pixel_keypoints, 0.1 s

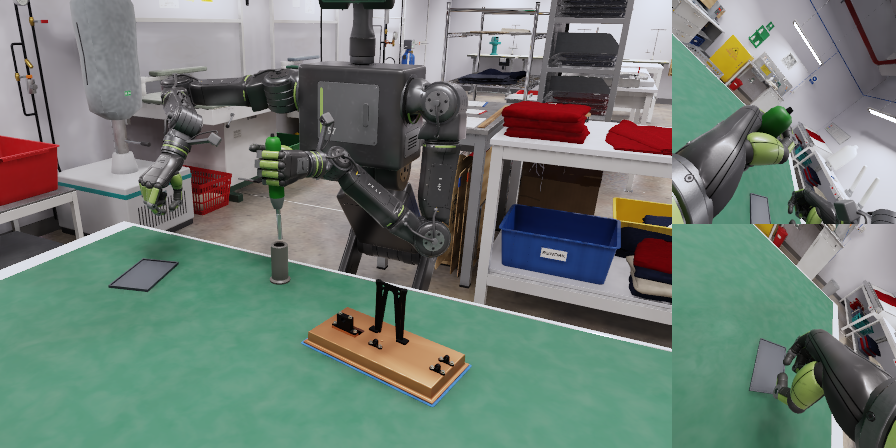R -394 -23 1239, -1 94 35, -45 31 -84, 5, tips 18 33 106, 18 62 108, 6 43 74, -10 40 66, -21 39 59. L -191 -143 1129, -100 -6 -6, -5 -23 97, 0, tips 35 -63 103, 20 -36 70, 6 -35 69, -9 -31 65, -22 -30 63. Base. Camera 562, 1 -93 -36

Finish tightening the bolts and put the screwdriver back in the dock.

R326409500334483498329485502t500500500i500500500m500500500r500500500l500500500 L465406499409401499408402499t499498498i501492487m500488490r499487489l500491484 B500500500
